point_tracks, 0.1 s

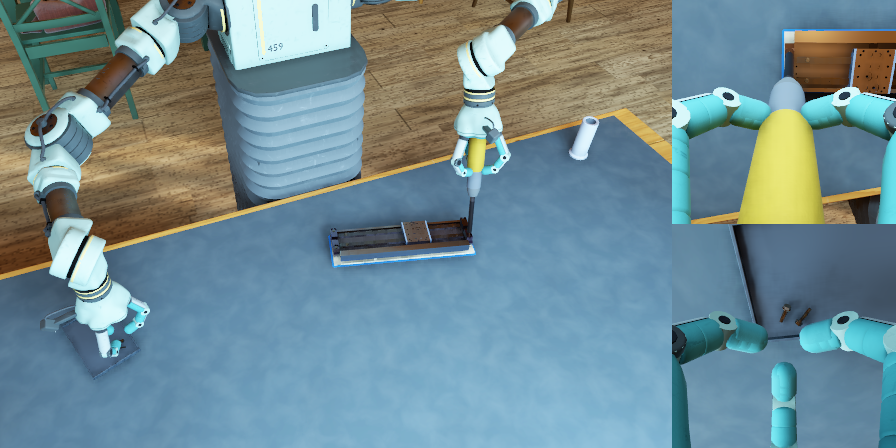R -410 213 1094, 0 68 73, -6 -73 68, 25, tips 0 -21 132, 18 10 132, -18 10 132. L 291 -108 1206, 8 86 50, -81 35 -47, 24, tips 0 21 132, 16 -9 132, -18 -11 132. Base. Camera 986, 0 -68 -73
0: (99.2, 298.5, 1.006)
1: (116.0, 346.2, 1.079)
2: (120.6, 325.5, 1.109)
3: (0.000, -0.021, 0.132)
4: (0.018, 0.010, 0.132)
5: (-0.018, 0.010, 0.132)
10: (477.2, 116.4, 1.146)
11: (467.2, 174.6, 1.196)
12: (481.9, 168.2, 1.217)
13: (0.000, 0.021, 0.132)
14: (0.016, -0.009, 0.132)
15: (-0.018, -0.011, 0.132)
base: (0.000, 0.000, 0.000)

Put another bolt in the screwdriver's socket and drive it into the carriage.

0: (99.3, 298.4, 1.006)
1: (116.0, 346.0, 1.079)
2: (120.7, 325.4, 1.109)
3: (0.000, -0.021, 0.133)
5: (-0.018, 0.011, 0.132)
10: (478.3, 115.5, 1.147)
11: (470.5, 172.7, 1.200)
12: (480.4, 168.3, 1.214)
13: (0.001, 0.007, 0.122)
14: (-0.004, 0.004, 0.114)
15: (-0.004, -0.002, 0.122)
